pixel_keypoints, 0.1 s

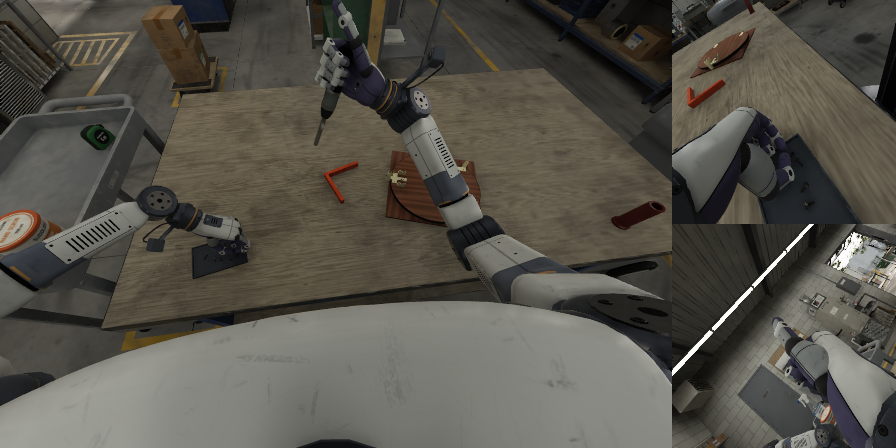R -27 -270 366, -69 35 -64, -54 -83 13, 0, tips 68 94 79, 22 37 68, 6 32 60, -11 29 58, -27 37 69. L -282 82 639, 6 68 73, -98 16 -7, 0, tips 17 -38 106, 18 -56 108, 6 -44 74, -10 -40 66, -21 -39 59. Base. Camera 610, 0 -50 -87

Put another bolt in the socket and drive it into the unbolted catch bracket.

R527261498486258498480243498t496502500i500501496m499504496r499503496l500501497 L383502511398544509405542509t500500500i500500500m500500500r500500500l500500500
